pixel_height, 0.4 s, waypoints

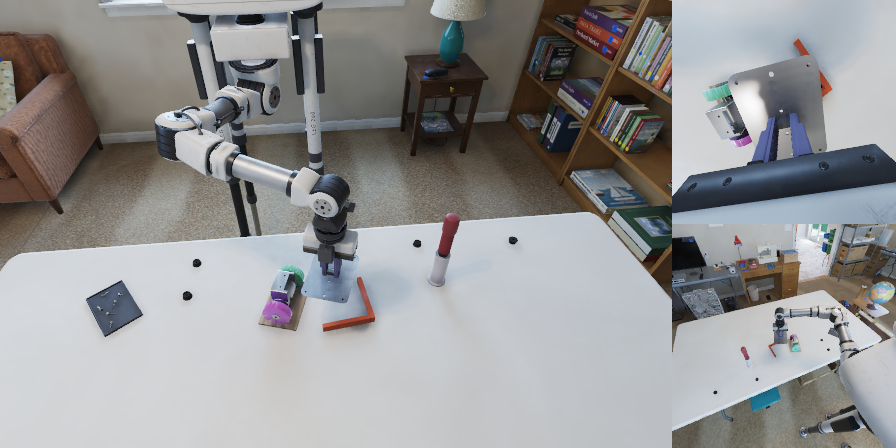R -18 694 579, 0 100 1, 97 1 -25, 17. Base. Camera 851, -1 69 73, 100 1 0

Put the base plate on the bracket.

R297271134500496500483 B500500500
